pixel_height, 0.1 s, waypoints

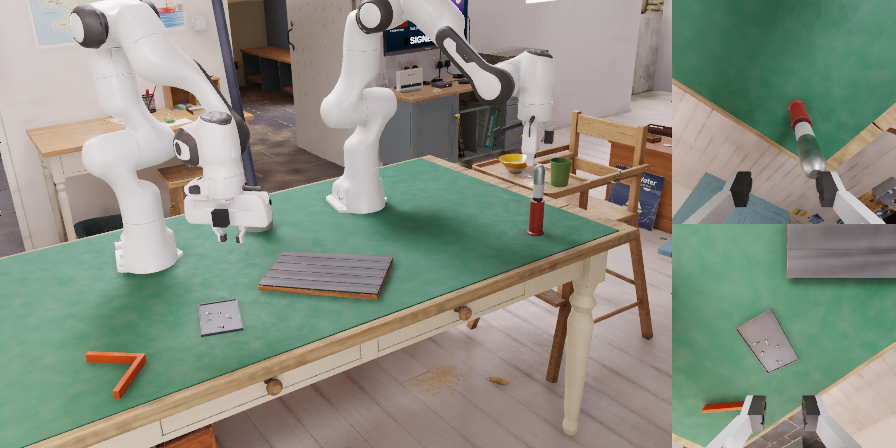R -274 600 1410, 0 100 0, 97 0 -25, 30. L 511 558 1768, -1 100 -1, 37 1 93, 54. Camera 797, -2 38 92, 100 5 0

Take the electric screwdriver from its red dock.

R230236198500501500500 L535153244500509499500
